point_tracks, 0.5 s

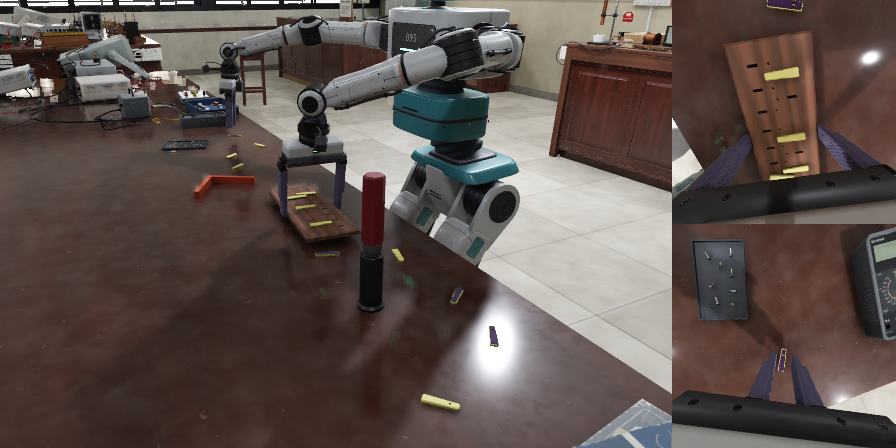R -390 -373 1931, -7 90 43, 6 -42 90, 27. L -59 -42 1226, -5 85 53, -93 15 -33, 121. Base. Camera 489, 0 -91 -40
0: (229.4, 89.9, 1.880)
1: (228.3, 124.1, 1.910)
2: (231.5, 121.0, 1.953)
10: (311.6, 158.9, 1.162)
11: (281.1, 209.4, 1.203)
12: (338.0, 201.3, 1.249)
base: (0.000, 0.000, 0.000)

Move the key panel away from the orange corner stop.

0: (229.4, 90.0, 1.880)
1: (228.4, 124.2, 1.910)
2: (231.5, 121.1, 1.953)
10: (311.8, 165.1, 1.168)
11: (283.5, 214.8, 1.210)
12: (336.0, 207.2, 1.254)
